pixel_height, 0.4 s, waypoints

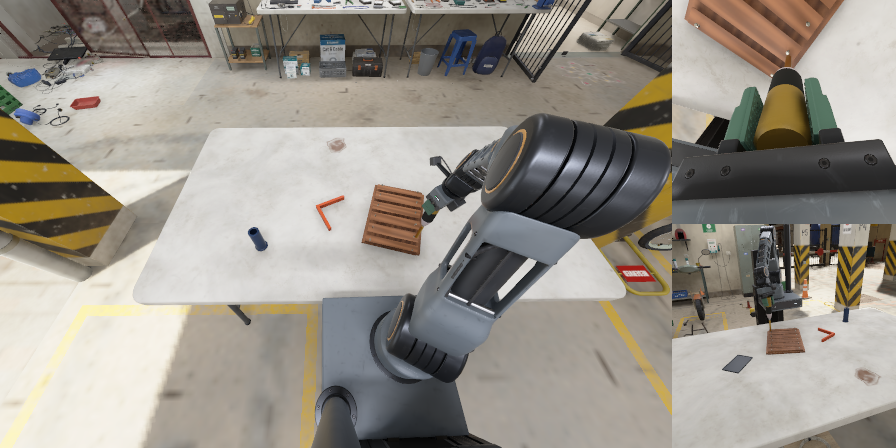R 304 550 432, -12 97 20, 87 0 50, 38. Base. Camera 773, 0 83 55, 100 0 0

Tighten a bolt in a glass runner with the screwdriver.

R431203222500500500490 B500500500
